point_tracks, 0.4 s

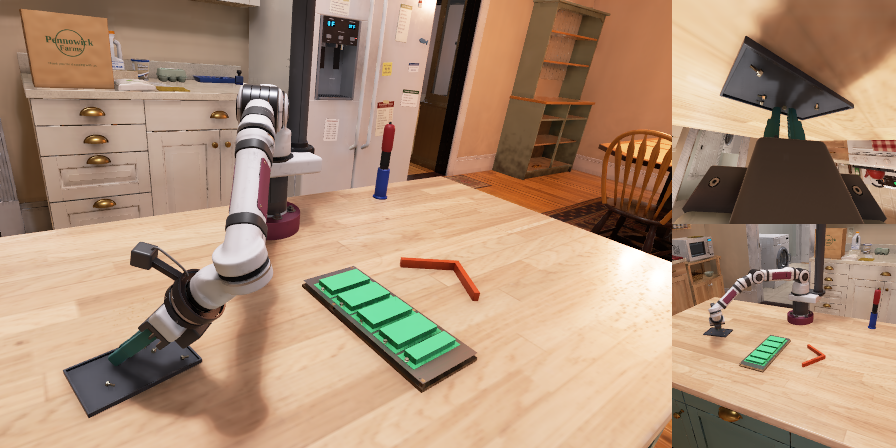R -292 176 569, -76 53 38, -19 37 -91, 10. Camera 431, 9 -92 -39
0: (176.7, 311.3, 0.524)
1: (129.9, 343.7, 0.583)
2: (115.6, 357.9, 0.555)

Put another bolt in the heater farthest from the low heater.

0: (176.1, 313.5, 0.525)
1: (127.2, 347.9, 0.580)
2: (117.6, 357.4, 0.561)
